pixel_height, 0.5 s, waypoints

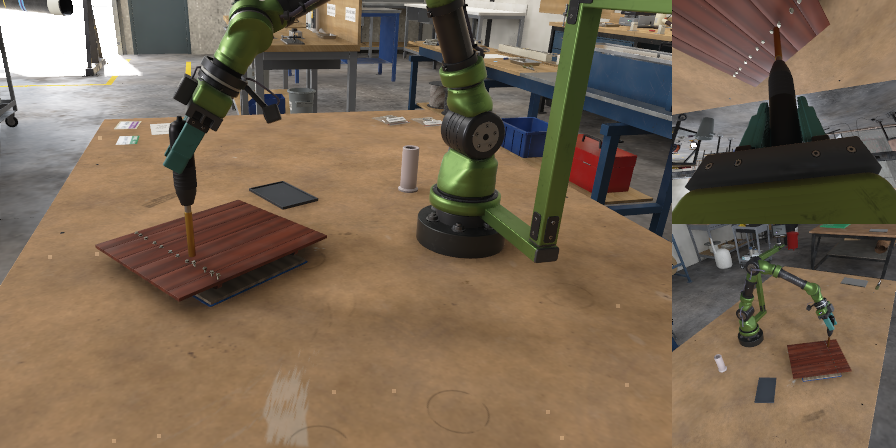R -232 244 801, -53 84 -11, 23 2 -97, 38. Camera 459, 1 40 92, 100 -2 0

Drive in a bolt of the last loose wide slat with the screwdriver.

R178163207500500500462
